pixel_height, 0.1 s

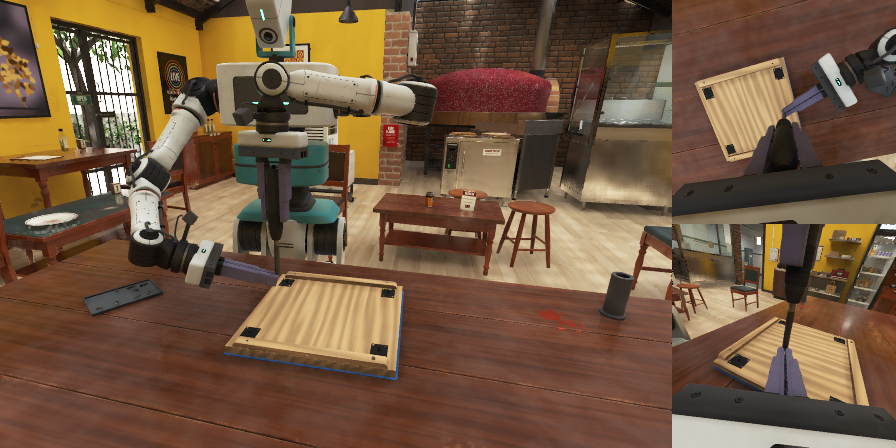R -137 363 724, 93 33 14, 15 0 -99, 2. L -123 218 728, -1 100 -1, -95 0 32, 30. Base. Camera 440, 0 31 95, 100 -1 0

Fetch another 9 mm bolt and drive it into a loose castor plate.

R271277078500500500499 L274213222501495500471 B500500500
